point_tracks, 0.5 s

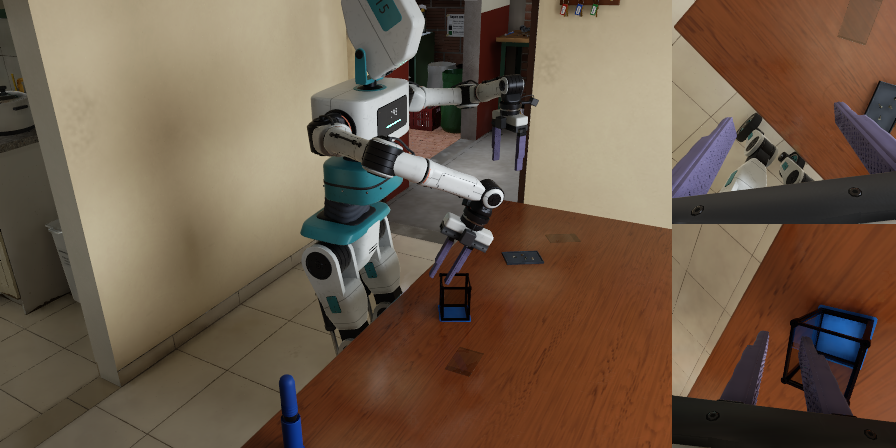R 280 138 1671, -41 83 38, 91 41 9, 34. L 574 -209 2094, 6 91 41, 39 36 -85, 110. Base. Camera 1700, -5 -91 -41
0: (461.3, 237.9, 1.626)
1: (430.5, 270.6, 1.669)
2: (448.6, 278.7, 1.674)
10: (508.1, 125.8, 2.045)
11: (518.4, 166.1, 2.039)
12: (494.1, 155.4, 2.149)
base: (0.000, 0.000, 0.000)

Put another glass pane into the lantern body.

0: (463.6, 236.4, 1.624)
1: (432.7, 269.2, 1.667)
2: (450.8, 277.4, 1.671)
10: (508.0, 125.8, 2.045)
11: (518.3, 166.1, 2.039)
12: (494.1, 155.4, 2.149)
